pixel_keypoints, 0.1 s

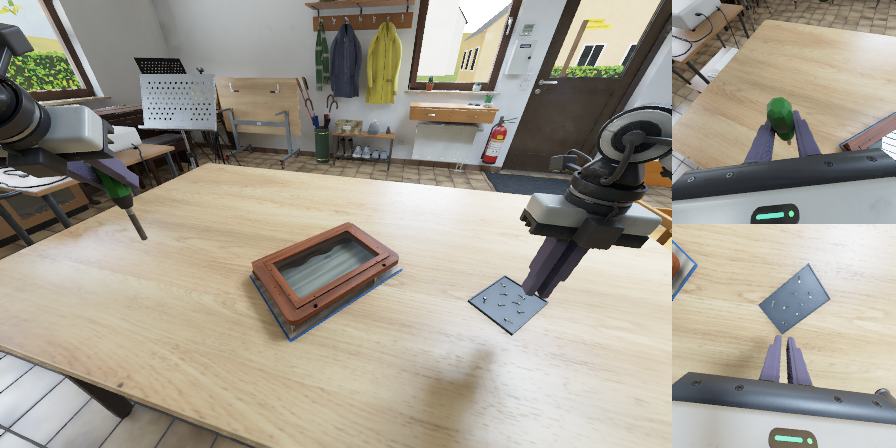R 350 111 419, 0 83 55, 97 14 -21, 10. L -385 -75 425, -19 21 96, 96 -15 23, 30. Base. Camera 440, 0 -84 -55

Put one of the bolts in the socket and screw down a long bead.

R735521517 L220381497289434490277435506 B500500500
